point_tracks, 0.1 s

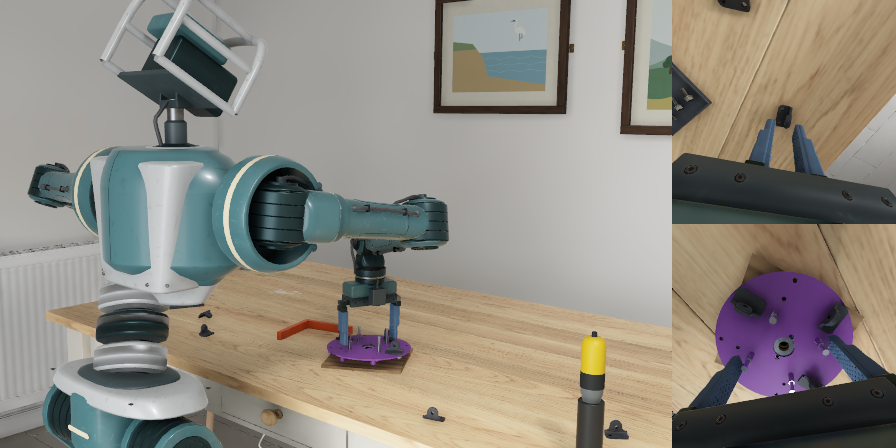R 72 242 1732, -1 99 15, 90 -6 43, 110. L -497 191 2054, 0 99 15, -45 13 -88, 24. Base. Camera 543, 0 -99 -14
0: (368.8, 280.5, 1.713)
1: (341.2, 338.2, 1.704)
2: (394.1, 330.9, 1.760)
10: (140.2, 251.3, 2.037)
11: (136.3, 299.0, 2.035)
12: (147.5, 295.4, 2.074)
base: (0.000, 0.000, 0.000)

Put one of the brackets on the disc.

0: (368.9, 272.7, 1.711)
1: (341.2, 330.5, 1.701)
2: (394.2, 323.4, 1.757)
10: (140.1, 251.3, 2.037)
11: (136.2, 299.0, 2.035)
12: (147.5, 295.4, 2.074)
